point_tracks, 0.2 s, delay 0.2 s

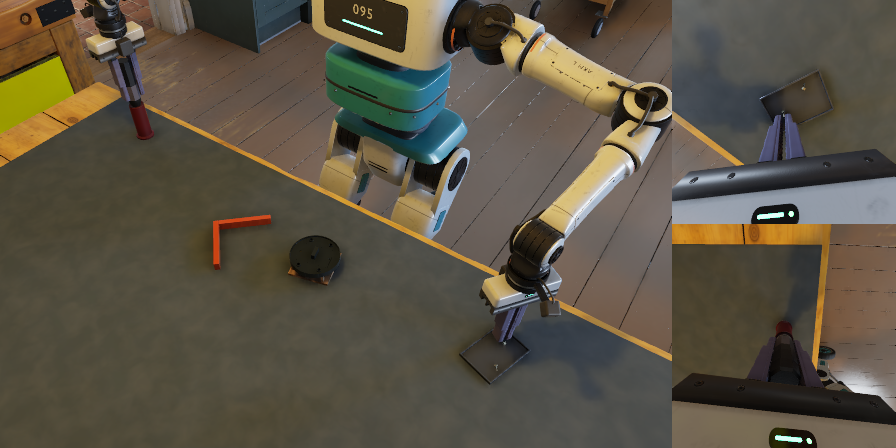R -531 -343 1431, 0 69 72, 68 -53 51, 32. L 322 209 1060, 0 69 72, -95 24 -23, 6. Base. Camera 930, 0 -69 -72
0: (118.4, 48.8, 1.345)
1: (122.7, 95.4, 1.418)
2: (140.1, 87.4, 1.444)
10: (516.4, 294.2, 0.973)
11: (495.7, 333.3, 1.057)
12: (507.5, 329.6, 1.063)
base: (0.000, 0.000, 0.000)

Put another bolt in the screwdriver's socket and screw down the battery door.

0: (118.4, 48.9, 1.345)
1: (128.1, 92.9, 1.426)
2: (134.8, 89.8, 1.436)
10: (515.5, 296.8, 0.979)
11: (496.2, 335.2, 1.063)
12: (505.3, 332.3, 1.068)
